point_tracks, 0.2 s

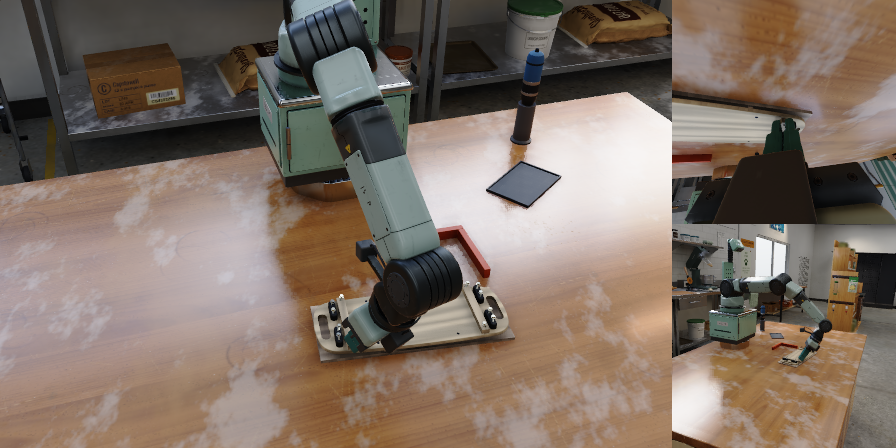R 33 170 1012, -32 46 83, -78 37 -51, 6. Camera 1541, 0 -81 -59
0: (388.5, 309.7, 0.913)
1: (363.7, 334.2, 1.019)
2: (350.3, 342.2, 1.006)

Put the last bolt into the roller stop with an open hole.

0: (388.2, 308.8, 0.912)
1: (363.5, 333.8, 1.018)
2: (350.5, 341.6, 1.005)
